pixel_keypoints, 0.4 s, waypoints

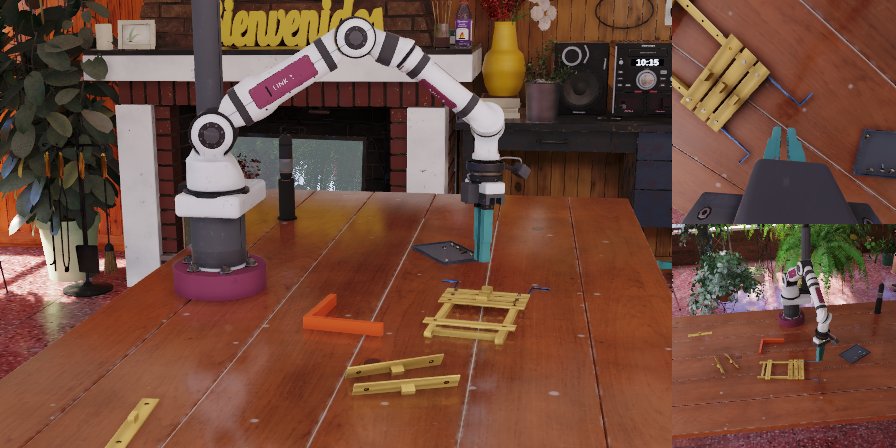R 269 56 1749, -1 98 17, -35 -17 92, 8. Camera 514, -1 -97 -23

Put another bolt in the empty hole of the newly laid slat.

R629432559636525558620523553
